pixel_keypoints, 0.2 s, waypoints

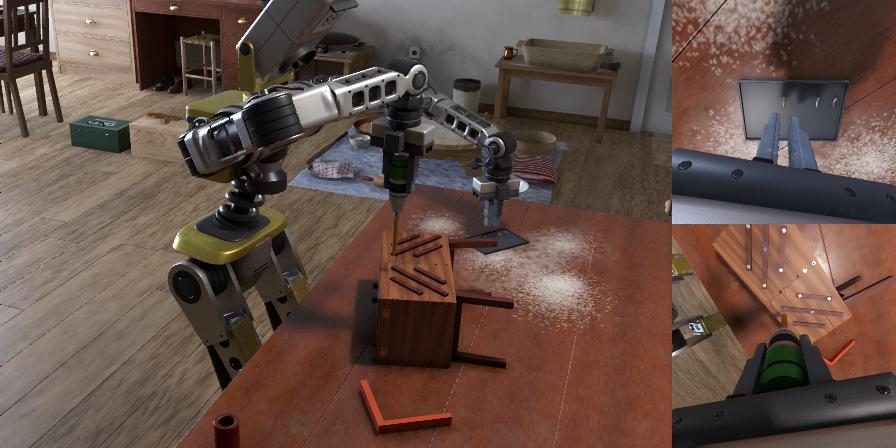R 121 -76 1505, -3 91 41, 86 23 -45, 37. L 403 -6 2036, -3 91 41, 95 -10 29, 12. Base. Camera 885, 2 -91 -41

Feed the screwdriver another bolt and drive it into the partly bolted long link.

R566348499558437494567440505 L659435502659498502648500502 B499500500
